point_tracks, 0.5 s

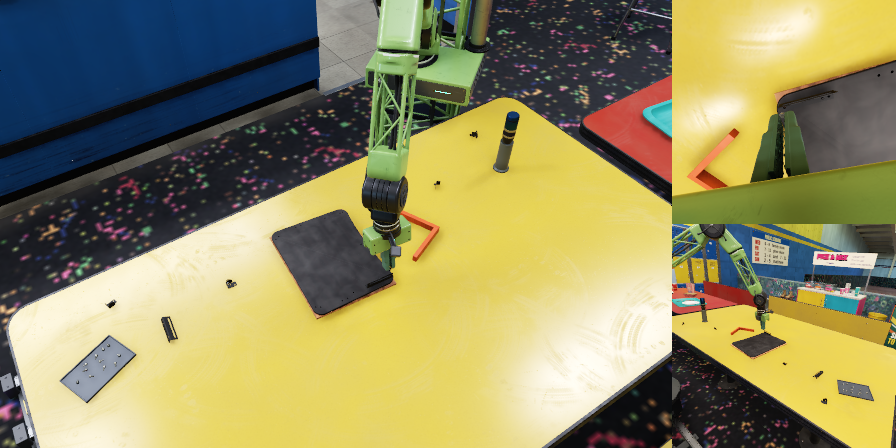R 135 114 1481, 9 77 63, -90 34 -28, 5. Base. Camera 1971, -3 -68 -73
0: (386.1, 231.8, 1.405)
1: (392.2, 265.7, 1.484)
2: (383.6, 269.2, 1.477)
base: (0.000, 0.000, 0.000)

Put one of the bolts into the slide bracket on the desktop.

0: (386.0, 235.4, 1.414)
1: (391.2, 269.2, 1.493)
2: (384.3, 272.0, 1.488)
